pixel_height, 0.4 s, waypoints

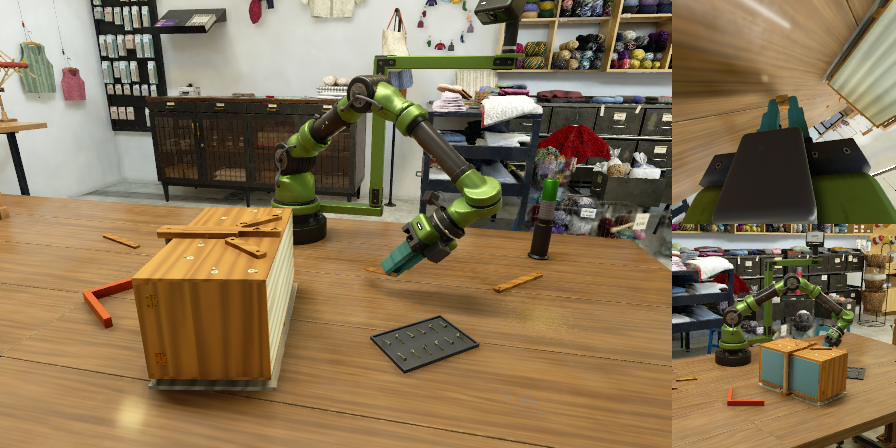R 115 342 733, -66 72 21, -71 -50 -49, 16. Camera 400, 0 33 95, 100 -1 0

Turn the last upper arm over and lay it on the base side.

R380262073454523514499
